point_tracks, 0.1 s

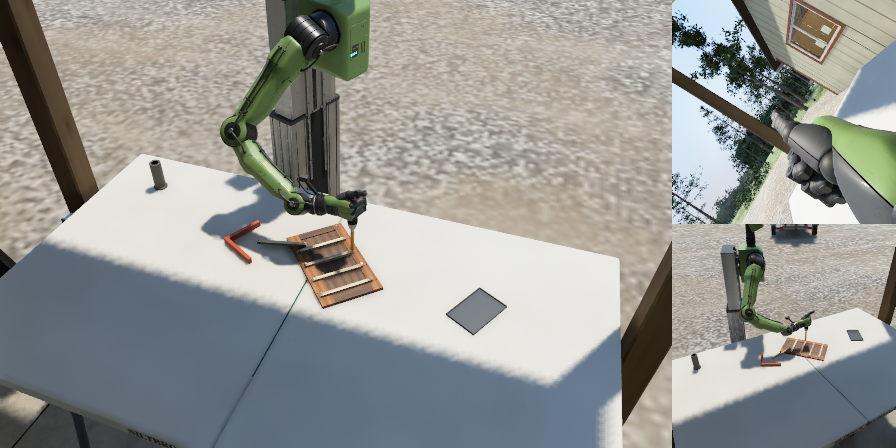R 102 -86 1612, 90 -37 21, 39 54 -74, 0, tips 65 95 80, 23 34 63, 5 31 58, -11 30 58. Base. Camera 1197, -1 -76 -65
0: (332.7, 208.4, 1.586)
1: (369.2, 191.3, 1.619)
2: (372.3, 194.8, 1.604)
3: (0.065, 0.095, 0.080)
4: (0.023, 0.034, 0.063)
5: (0.005, 0.031, 0.058)
6: (-0.011, 0.030, 0.058)
base: (0.000, 0.000, 0.000)

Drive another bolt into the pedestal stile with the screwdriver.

0: (332.7, 208.5, 1.587)
1: (369.3, 191.5, 1.620)
2: (372.4, 195.1, 1.605)
3: (0.064, 0.096, 0.080)
4: (0.022, 0.039, 0.060)
5: (0.005, 0.036, 0.056)
6: (-0.011, 0.033, 0.053)
